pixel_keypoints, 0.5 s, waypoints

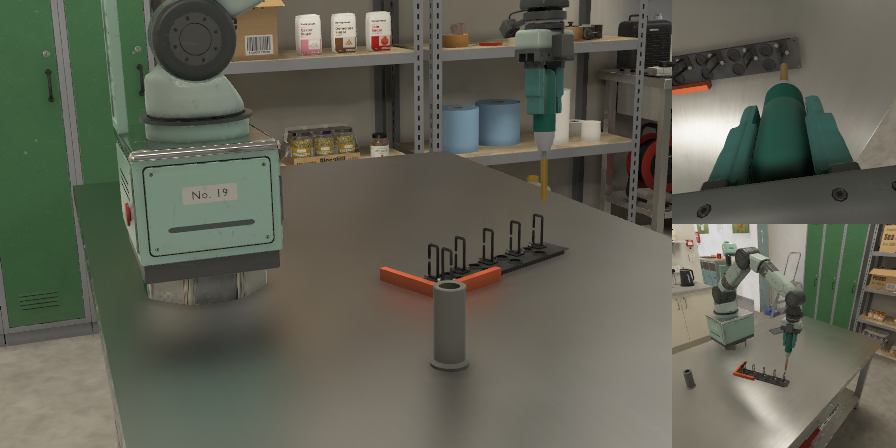R 341 -192 1467, 3 99 16, 76 -13 64, 36. Camera 449, -3 -96 -26

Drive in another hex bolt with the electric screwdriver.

R695257479686371492704364487
